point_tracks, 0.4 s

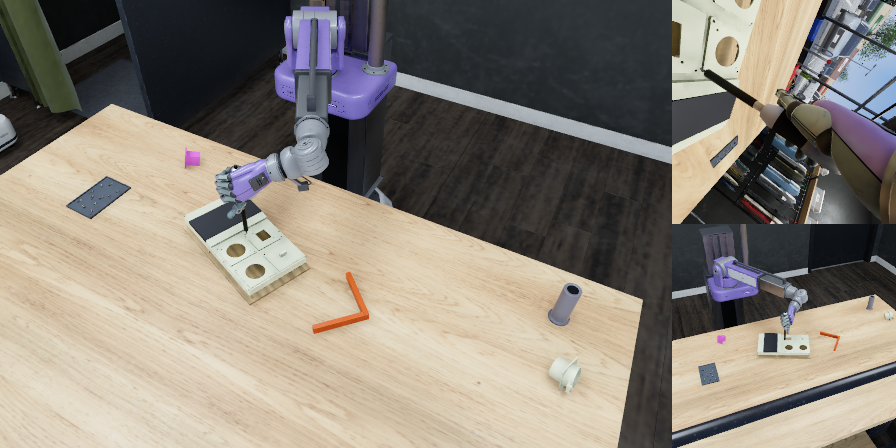R -267 -95 1251, -80 -18 58, -51 71 -48, 0, tips 65 96 79, 21 43 86, 5 35 81, -11 34 77, -28 38 73. Base. Camera 1021, 1 -71 -71
0: (257.7, 189.8, 1.181)
1: (223.9, 179.7, 1.256)
2: (218.6, 185.5, 1.246)
3: (0.065, 0.096, 0.079)
4: (0.021, 0.043, 0.086)
5: (0.005, 0.035, 0.081)
6: (-0.011, 0.034, 0.077)
7: (-0.028, 0.038, 0.073)
base: (0.000, 0.000, 0.000)

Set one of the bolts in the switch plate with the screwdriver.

0: (257.4, 189.5, 1.182)
1: (223.7, 179.6, 1.257)
2: (218.5, 185.3, 1.248)
3: (0.064, 0.096, 0.079)
4: (0.021, 0.042, 0.082)
5: (0.005, 0.034, 0.075)
6: (-0.011, 0.033, 0.073)
7: (-0.028, 0.039, 0.072)
